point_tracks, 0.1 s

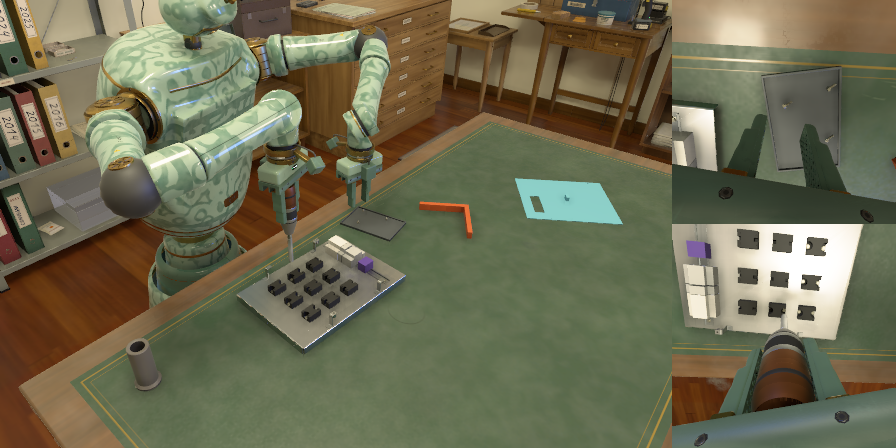R -98 -26 1046, 2 83 56, -45 51 -73, 38. L 57 -63 1319, -1 82 57, 79 -34 51, 33. Base. Camera 775, -1 -82 -57
0: (282.2, 157.1, 0.978)
1: (293.8, 203.5, 1.067)
2: (278.9, 217.5, 1.024)
10: (358.9, 156.1, 1.250)
11: (365.3, 194.9, 1.332)
12: (349.3, 201.6, 1.305)
base: (0.000, 0.000, 0.000)

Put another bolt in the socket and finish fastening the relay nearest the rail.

0: (282.0, 156.6, 0.977)
1: (292.4, 204.1, 1.062)
2: (280.2, 215.7, 1.027)
10: (359.2, 147.3, 1.239)
11: (364.0, 187.3, 1.319)
12: (351.3, 193.3, 1.295)
